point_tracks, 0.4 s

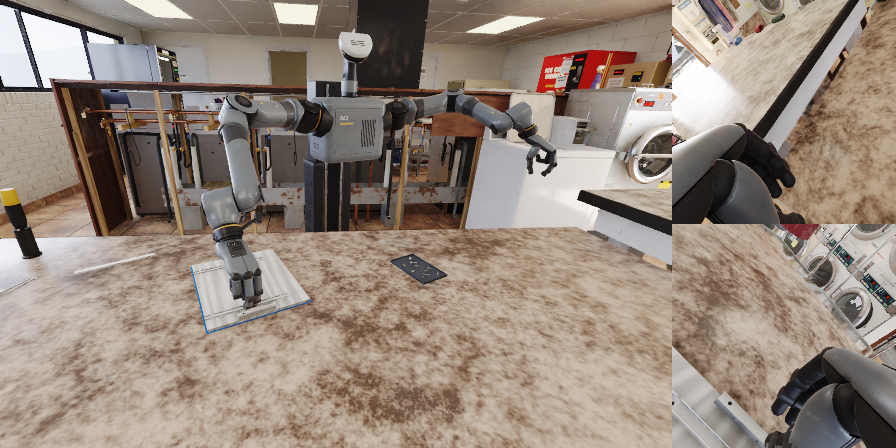R -199 168 701, -5 95 32, 59 29 -75, 16, tips 17 31 124, 25 63 125, 6 63 124, -13 40 67. L 749 -196 1149, -2 92 38, -92 -17 35, 25, tips 17 -26 123, 25 -68 125, 6 -68 125, -13 -40 66. Base. Camera 1245, 2 -92 -38
0: (245.0, 248.4, 0.663)
1: (244.3, 293.5, 0.715)
2: (250.2, 300.9, 0.688)
3: (0.017, 0.031, 0.124)
4: (0.025, 0.063, 0.125)
5: (0.006, 0.063, 0.124)
6: (-0.013, 0.040, 0.067)
10: (546.2, 136.9, 1.103)
11: (530.0, 169.6, 1.157)
12: (544.1, 170.9, 1.141)
13: (0.017, -0.026, 0.123)
14: (0.025, -0.068, 0.125)
15: (0.006, -0.068, 0.125)
16: (-0.013, -0.040, 0.066)
base: (0.000, 0.000, 0.000)

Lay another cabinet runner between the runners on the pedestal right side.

0: (243.9, 237.7, 0.652)
1: (243.3, 284.2, 0.705)
2: (249.3, 291.3, 0.678)
10: (546.2, 137.0, 1.103)
11: (530.0, 169.6, 1.157)
12: (544.1, 171.0, 1.141)
14: (0.026, -0.068, 0.125)
